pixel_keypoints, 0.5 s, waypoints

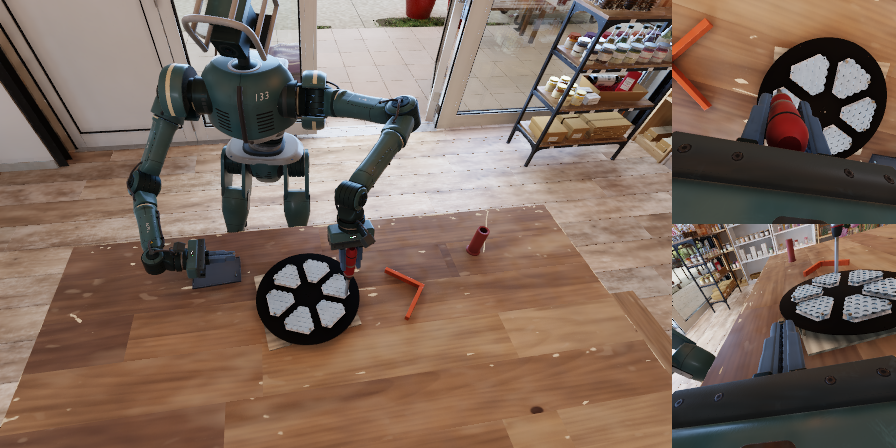R -314 96 1074, 96 -5 26, 21 74 -64, 2. L 39 107 953, 2 83 56, -98 13 -17, 30. Base. Camera 983, 4 -66 -75

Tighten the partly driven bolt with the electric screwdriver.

R352551500395544497395548503 L514502496509558500517556495 B500500500
